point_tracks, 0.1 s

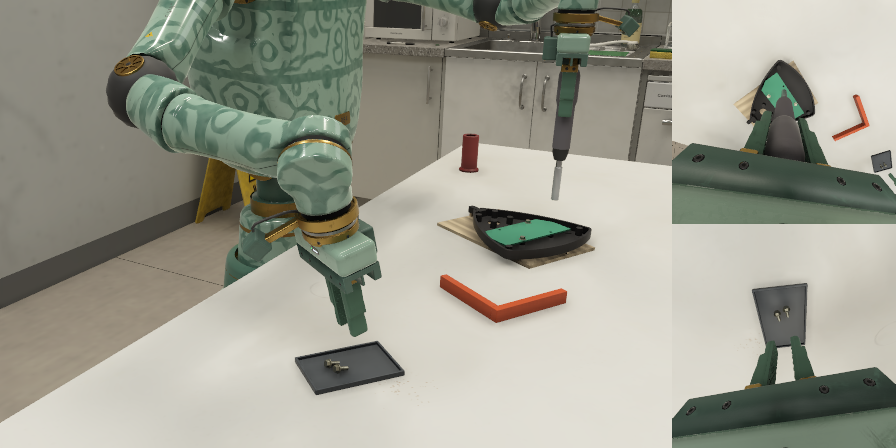R 18 113 812, 19 87 46, -49 -32 81, 20. L 383 -195 1144, 0 94 34, -29 32 -90, 34. Base. Camera 455, 0 -94 -34
0: (330.2, 230.5, 0.757)
1: (358.5, 325.3, 0.796)
2: (341.5, 310.7, 0.828)
10: (572.9, 32.0, 1.104)
11: (564.3, 109.1, 1.120)
12: (563.9, 103.6, 1.169)
base: (0.000, 0.000, 0.000)

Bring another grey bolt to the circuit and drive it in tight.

0: (328.6, 249.4, 0.761)
1: (356.0, 343.8, 0.798)
2: (338.0, 329.4, 0.830)
10: (572.8, 31.3, 1.104)
11: (564.3, 107.8, 1.125)
12: (563.9, 103.4, 1.164)
